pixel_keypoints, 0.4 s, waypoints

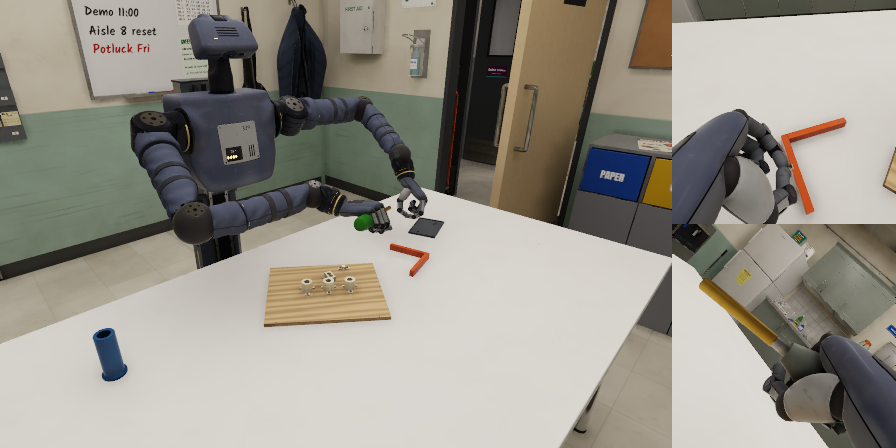R 130 34 1057, 53 85 5, 80 -48 -37, 0, tips 36 62 103, 19 34 72, 5 33 72, -9 28 69, -21 28 68. L 224 -16 1300, -37 93 0, -84 -33 42, 0, tips 18 -40 105, 19 -53 107, 7 -44 66, -10 -41 59, -22 -40 53. Camera 624, 0 -91 -41

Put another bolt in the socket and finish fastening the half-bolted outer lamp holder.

R525458500545520500552514500t498503499i502511482m499510484r499514481l499513478 L577456472558506468564510467t500498499i500502499m500500500r500500500l500500500
